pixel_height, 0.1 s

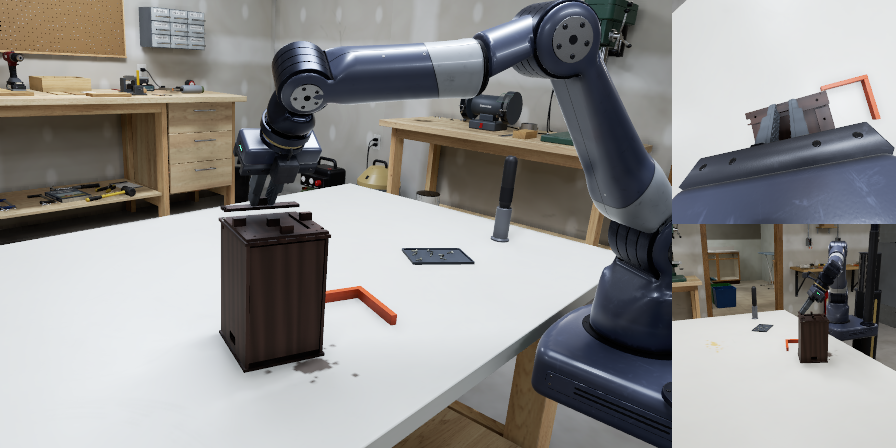R -101 208 819, -27 81 51, 89 1 46, 17. Base. Camera 436, 2 29 96, 100 -6 0

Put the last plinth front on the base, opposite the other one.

R262199223500500500483
